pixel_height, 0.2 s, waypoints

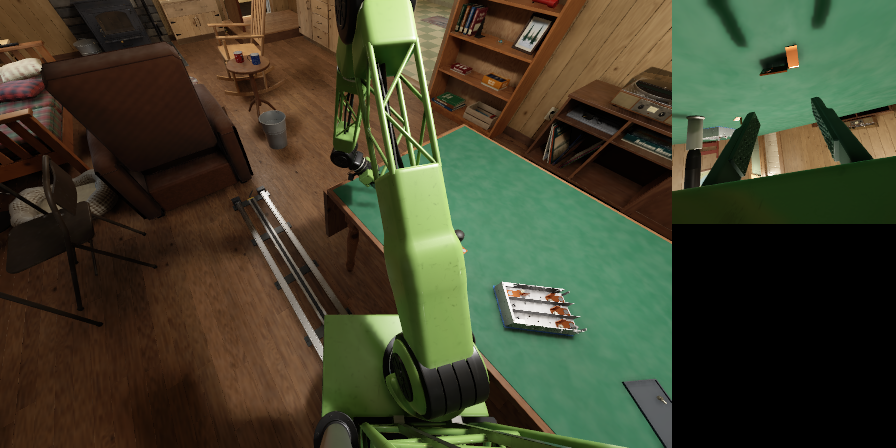R 207 708 703, 73 68 -7, 5 5 100, 69. Base. Head 0 54. Camera 790, 0 81 59, 100 0 0

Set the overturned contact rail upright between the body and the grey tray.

R384188063507496492500 B500500500
